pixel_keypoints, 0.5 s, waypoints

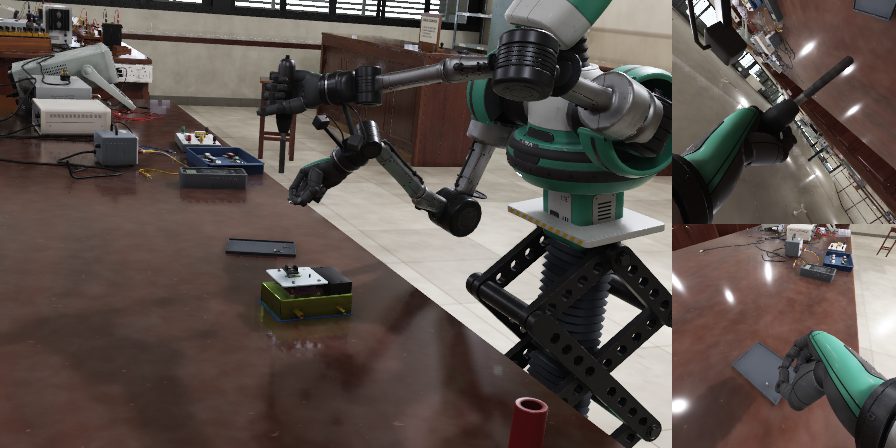R -92 -37 1802, -54 84 -4, -40 -21 89, 0, tips 18 40 106, 19 53 107, 7 44 67, -10 41 60, -21 40 54. L -155 -230 1608, -96 11 -27, 28 13 -95, 0, tips 35 -64 103, 20 -39 66, 6 -38 66, -9 -34 62, -22 -32 59. Base. Camera 540, 8 -96 -26

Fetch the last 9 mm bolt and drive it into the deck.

R497395500468461486460457487t500501500i500499499m500500500r500500500l500500500 L478310500419317500417317500t500500499i500494492m500493493r499492493l499491489 B500500500
